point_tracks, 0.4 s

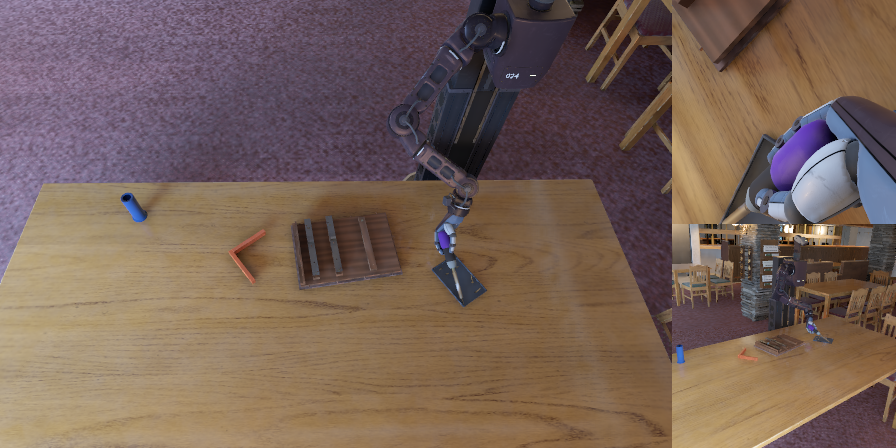R 337 80 1260, 7 98 -18, -47 19 86, 21, tips 13 22 104, 20 54 105, 6 58 104, -9 36 47, -18 35 42. Base. Camera 1180, 2 -52 -85
0: (441.7, 210.7, 1.282)
1: (451.1, 248.5, 1.242)
2: (441.6, 250.3, 1.278)
3: (0.013, 0.022, 0.104)
4: (0.020, 0.054, 0.105)
5: (0.006, 0.058, 0.104)
6: (-0.009, 0.036, 0.047)
7: (-0.018, 0.035, 0.042)
base: (0.000, 0.000, 0.000)

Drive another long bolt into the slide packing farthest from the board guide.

0: (442.0, 210.2, 1.280)
1: (449.6, 248.4, 1.248)
2: (443.5, 249.5, 1.270)
3: (0.012, 0.036, 0.100)
4: (0.019, 0.049, 0.103)
5: (0.005, 0.048, 0.102)
6: (-0.009, 0.036, 0.046)
7: (-0.018, 0.034, 0.043)
